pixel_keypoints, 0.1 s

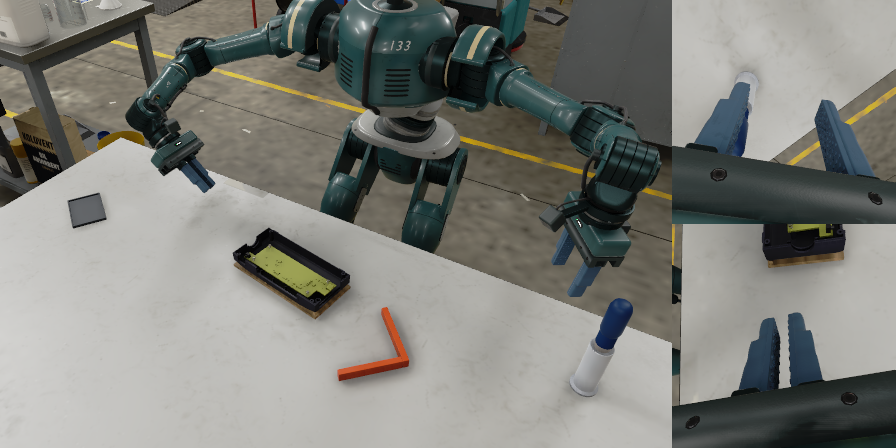R -294 -89 1260, 66 75 10, -52 55 -66, 9. L 357 76 852, -8 73 68, -9 -68 73, 54. Base. Camera 854, 0 -77 -64

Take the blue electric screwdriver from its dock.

R335380500376434502365446498 L794486476751551477778604474
